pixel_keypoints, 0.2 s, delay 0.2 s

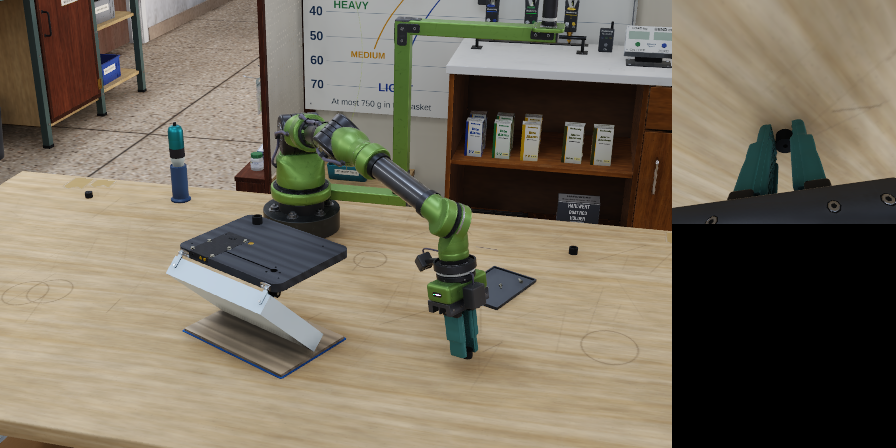R 211 202 1548, 14 96 26, 74 -27 61, 18. Camera 840, -1 -92 -40

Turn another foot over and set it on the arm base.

R614504488611614488618609482
